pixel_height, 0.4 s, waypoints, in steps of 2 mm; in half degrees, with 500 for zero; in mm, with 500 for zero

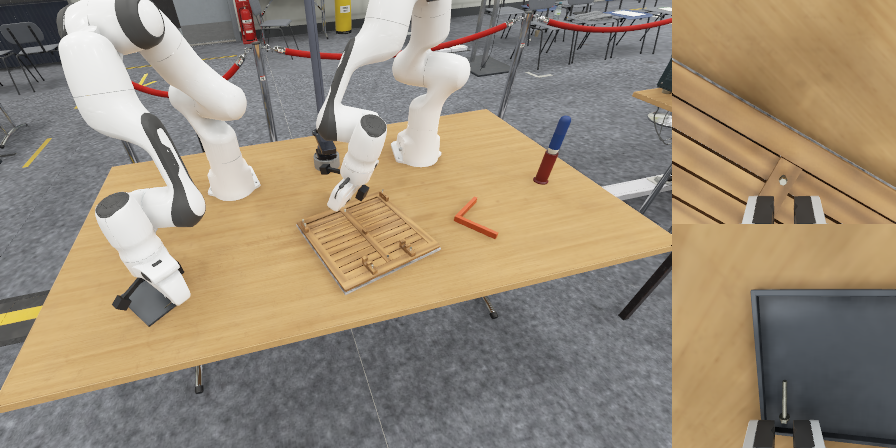R -452 682 535, 9 99 -8, -78 12 61, 11. L -2 640 852, -27 95 17, 52 0 86, 12. Camera 1467, -3 65 76, 100 5 0

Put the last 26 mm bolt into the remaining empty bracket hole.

R170296390 L344198415500500500500
